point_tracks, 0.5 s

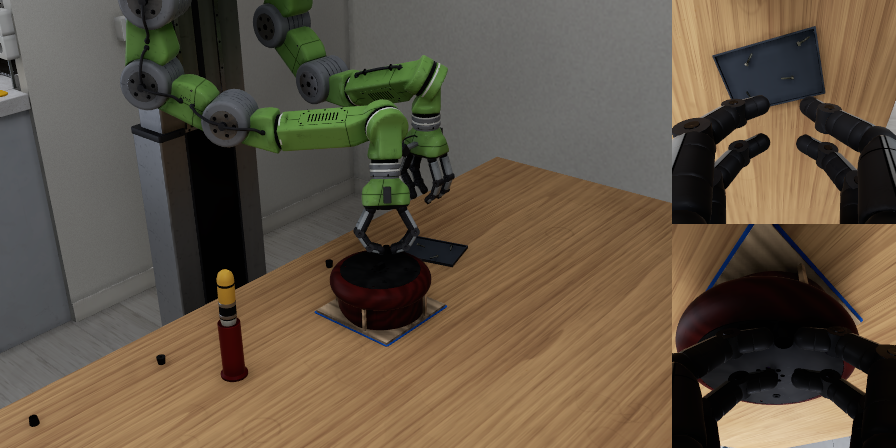R 100 59 1682, 3 99 11, 100 -3 1, 14, tips 19 -15 131, 18 15 131, -18 13 130, -18 -13 130. L 194 -68 1858, 5 90 43, -72 -27 64, 24, tips 18 20 146, 18 -20 147, -18 -20 147, -18 19 146. Base. Camera 883, -4 -90 -43
0: (384.6, 191.7, 1.669)
1: (377.4, 253.4, 1.682)
2: (394.8, 252.9, 1.682)
3: (0.019, -0.015, 0.131)
4: (0.018, 0.015, 0.131)
5: (-0.018, 0.013, 0.130)
6: (-0.018, -0.013, 0.130)
10: (425.1, 138.9, 1.806)
11: (417.2, 189.0, 1.872)
12: (433.2, 194.0, 1.844)
13: (0.018, 0.020, 0.146)
14: (0.018, -0.020, 0.147)
15: (-0.018, -0.020, 0.147)
16: (-0.018, 0.019, 0.146)
base: (0.000, 0.000, 0.000)

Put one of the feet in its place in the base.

0: (384.6, 191.6, 1.669)
1: (374.8, 253.5, 1.682)
2: (397.4, 252.7, 1.682)
3: (0.019, -0.019, 0.130)
4: (0.018, 0.020, 0.131)
5: (-0.018, 0.020, 0.130)
6: (-0.018, -0.020, 0.130)
10: (425.1, 138.9, 1.806)
11: (417.1, 189.0, 1.872)
12: (433.2, 194.0, 1.844)
14: (0.018, -0.019, 0.147)
16: (-0.018, 0.020, 0.146)
